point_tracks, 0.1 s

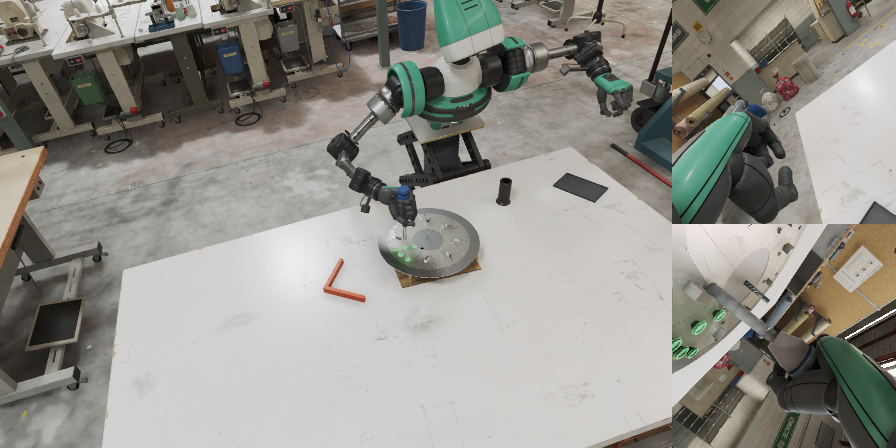R 212 -2 1324, 18 69 -70, 98 -11 15, 0, tips 35 64 102, 20 37 69, 5 36 68, -9 32 64, -22 30 62. L 850 -325 1418, 22 93 28, -18 -24 95, 2, tips 17 -34 106, 18 -60 108, 7 -43 74, -10 -40 66, -21 -39 59. Base. Camera 1064, -13 -74 -66
0: (397.3, 195.1, 1.407)
1: (405.5, 222.7, 1.322)
2: (412.2, 221.9, 1.325)
3: (0.035, 0.064, 0.102)
4: (0.020, 0.037, 0.069)
5: (0.005, 0.036, 0.068)
6: (-0.009, 0.032, 0.064)
7: (-0.022, 0.030, 0.062)
10: (609.6, 77.0, 1.385)
11: (609.2, 116.9, 1.428)
12: (614.6, 117.1, 1.407)
13: (0.017, -0.034, 0.106)
14: (0.018, -0.060, 0.108)
15: (0.007, -0.043, 0.074)
16: (-0.010, -0.040, 0.066)
17: (-0.021, -0.039, 0.059)
base: (0.000, 0.000, 0.000)

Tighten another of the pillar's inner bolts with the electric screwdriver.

0: (397.6, 196.4, 1.411)
1: (405.7, 223.9, 1.326)
2: (412.4, 223.2, 1.329)
3: (0.034, 0.066, 0.102)
4: (0.020, 0.043, 0.056)
5: (0.005, 0.043, 0.057)
6: (-0.010, 0.042, 0.056)
7: (-0.021, 0.039, 0.048)
10: (609.6, 77.2, 1.384)
11: (609.1, 117.1, 1.428)
12: (614.6, 117.2, 1.407)
14: (0.018, -0.060, 0.107)
15: (0.007, -0.043, 0.075)
16: (-0.010, -0.041, 0.066)
